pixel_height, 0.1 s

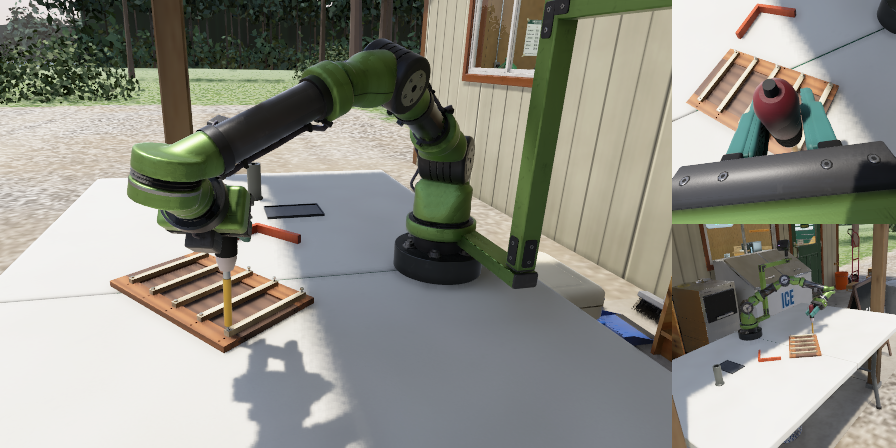R -139 217 594, 4 54 84, 100 1 -6, 35. Camera 382, 1 33 94, 100 -2 0

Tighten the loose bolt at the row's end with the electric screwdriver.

R229231161499500499490
